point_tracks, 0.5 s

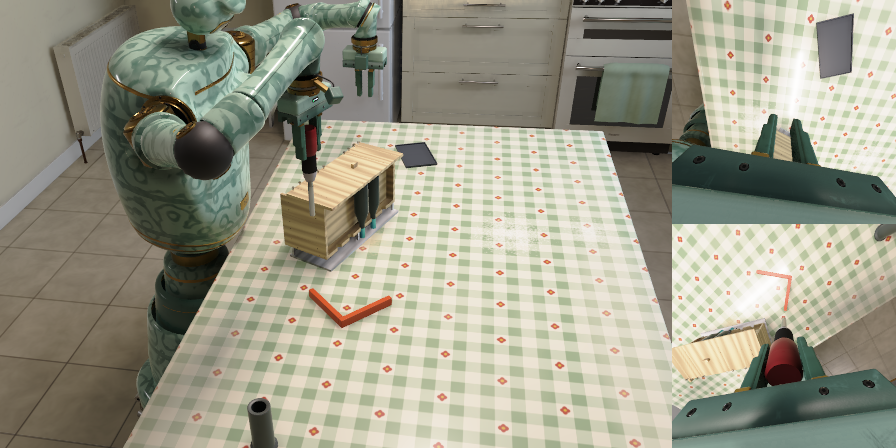R -54 -146 1339, 4 85 53, -57 46 -68, 36. L 80 -362 1886, 4 84 53, 96 12 -26, 20. Base. Camera 1723, -4 -84 -54
0: (303.4, 89.2, 1.275)
1: (315.8, 142.4, 1.358)
2: (298.5, 153.4, 1.320)
10: (363.6, 47.5, 1.821)
11: (371.3, 91.1, 1.880)
12: (357.2, 90.0, 1.891)
base: (0.000, 0.000, 0.000)

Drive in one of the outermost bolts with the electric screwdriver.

0: (304.5, 86.6, 1.282)
1: (315.3, 140.4, 1.362)
2: (301.1, 149.4, 1.331)
10: (363.5, 47.5, 1.821)
11: (371.2, 91.0, 1.880)
12: (357.1, 90.0, 1.890)
